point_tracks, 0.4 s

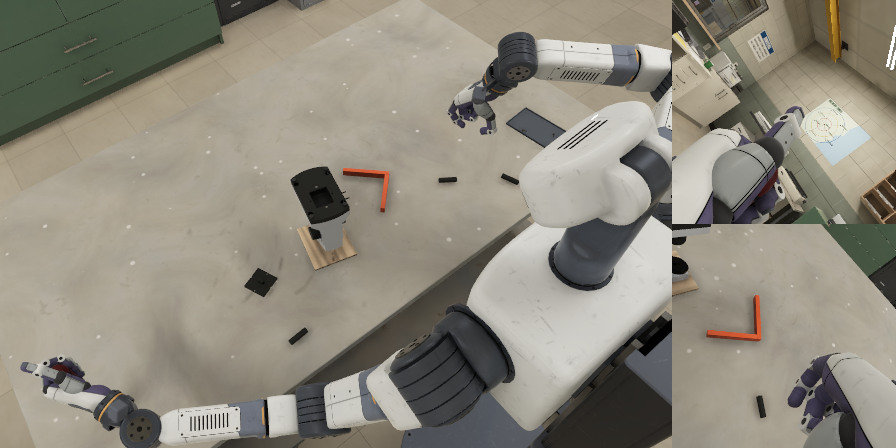R 310 -209 1198, 25 70 67, -68 -37 63, 25, tips 17 19 107, 17 75 107, 6 44 74, -10 41 66, -21 39 59. L -506 222 975, -36 -85 39, 92 -25 30, 0, tips 69 -93 79, 22 -38 76, 5 -33 69, -11 -29 62, -29 -42 73. Base. Camera 1165, -6 -58 -81
0: (468.2, 84.1, 1.118)
1: (480.9, 133.1, 1.184)
2: (464.0, 128.0, 1.213)
3: (0.017, 0.019, 0.107)
4: (0.017, 0.075, 0.107)
5: (0.006, 0.044, 0.074)
6: (-0.010, 0.041, 0.066)
7: (-0.021, 0.039, 0.059)
10: (70.5, 408.2, 0.928)
11: (65.5, 342.2, 0.978)
12: (53.8, 345.7, 0.972)
13: (0.069, -0.093, 0.079)
14: (0.022, -0.038, 0.076)
15: (0.005, -0.033, 0.069)
16: (-0.011, -0.029, 0.062)
17: (-0.029, -0.042, 0.073)
base: (0.000, 0.000, 0.000)

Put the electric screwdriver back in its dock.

0: (468.4, 84.1, 1.118)
1: (481.0, 133.1, 1.184)
2: (464.1, 128.0, 1.213)
4: (0.017, 0.075, 0.108)
10: (84.7, 416.9, 0.972)
11: (79.5, 353.3, 1.022)
12: (68.3, 356.7, 1.016)
13: (0.064, -0.096, 0.080)
14: (0.022, -0.039, 0.072)
15: (0.005, -0.036, 0.063)
16: (-0.012, -0.031, 0.057)
17: (-0.029, -0.043, 0.072)
